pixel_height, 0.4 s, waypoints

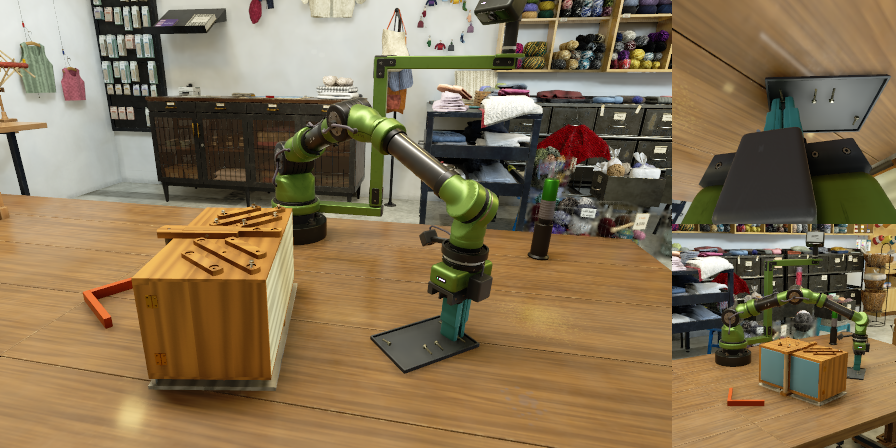R 197 385 581, -2 100 3, -81 0 -59, 6. Camera 400, 0 33 95, 100 -1 0

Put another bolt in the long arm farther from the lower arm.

R431275116501488514494
